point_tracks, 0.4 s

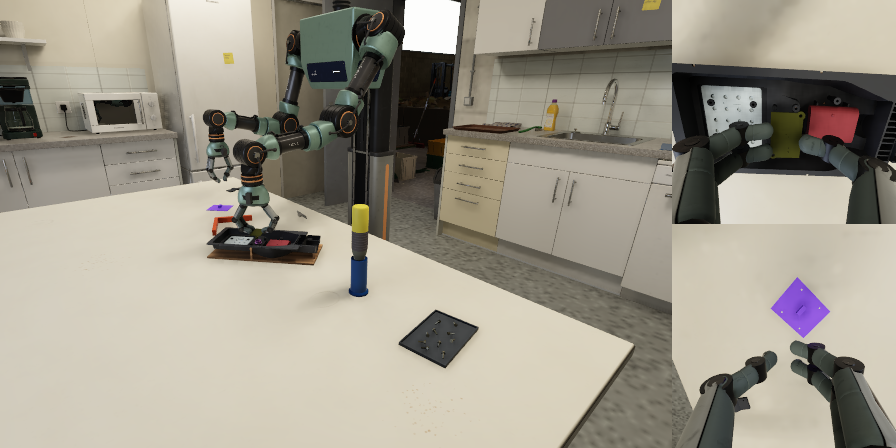R -469 -188 1505, 0 94 35, -78 22 -59, 14, tips 0 -16 146, 12 15 147, -12 15 147. L -231 26 1080, 1 93 37, 99 5 -14, 25, tips 0 23 130, 12 -18 131, -12 -19 130. Base. Camera 1221, 0 -94 -35
0: (216.8, 147.4, 1.463)
1: (223.9, 176.4, 1.515)
2: (216.0, 177.6, 1.495)
3: (0.000, -0.016, 0.146)
4: (0.012, 0.015, 0.147)
5: (-0.012, 0.015, 0.147)
10: (252.4, 192.6, 1.036)
11: (263.4, 232.4, 1.077)
12: (248.8, 231.6, 1.083)
13: (0.000, 0.023, 0.130)
14: (0.012, -0.018, 0.131)
15: (-0.012, -0.019, 0.130)
base: (0.000, 0.000, 0.000)

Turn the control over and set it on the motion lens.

0: (216.8, 147.3, 1.463)
1: (224.0, 176.4, 1.515)
2: (216.1, 177.6, 1.495)
5: (-0.012, 0.014, 0.147)
10: (252.4, 193.1, 1.037)
11: (262.9, 232.8, 1.077)
12: (249.3, 232.1, 1.083)
13: (0.000, 0.021, 0.129)
14: (0.012, -0.018, 0.130)
15: (-0.012, -0.016, 0.129)
